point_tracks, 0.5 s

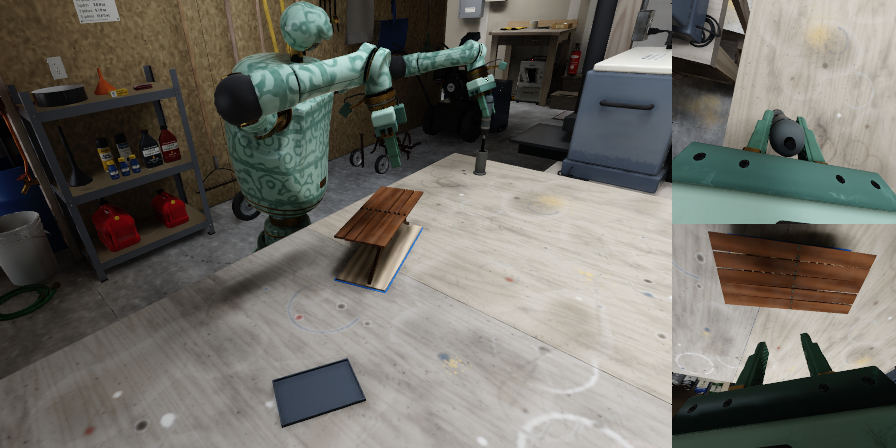R 137 -153 915, 30 85 43, 13 -48 87, 46. L 544 -399 1408, 34 92 18, -72 38 -59, 31. Base. Camera 601, -6 -87 -48
0: (381.4, 106.1, 0.863)
1: (394.3, 161.8, 0.886)
2: (394.4, 152.2, 0.943)
10: (478.5, 77.8, 1.387)
11: (484.2, 112.6, 1.393)
12: (491.2, 109.6, 1.423)
base: (0.000, 0.000, 0.000)

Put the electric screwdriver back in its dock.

0: (381.3, 106.1, 0.863)
1: (394.2, 161.8, 0.886)
2: (394.3, 152.2, 0.943)
10: (476.8, 92.4, 1.411)
11: (484.5, 125.6, 1.426)
12: (487.2, 124.3, 1.438)
